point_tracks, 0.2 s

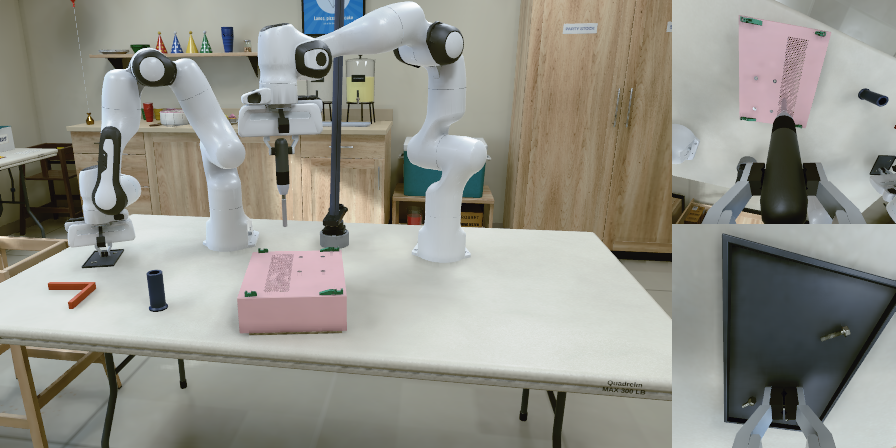R -757 93 1782, 1 96 29, -93 12 -34, 2. L -132 -180 1318, 2 96 27, -98 7 -17, 32. Camera 617, -1 -96 -29
0: (98.5, 216.4, 1.747)
1: (107.2, 251.1, 1.786)
2: (100.1, 252.0, 1.779)
10: (278.0, 97.7, 1.286)
11: (269.7, 149.0, 1.313)
12: (291.3, 148.0, 1.322)

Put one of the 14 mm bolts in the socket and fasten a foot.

0: (98.3, 215.2, 1.746)
1: (106.8, 250.0, 1.785)
2: (100.2, 250.8, 1.778)
10: (278.0, 97.2, 1.285)
11: (276.3, 148.3, 1.316)
12: (284.7, 147.9, 1.319)
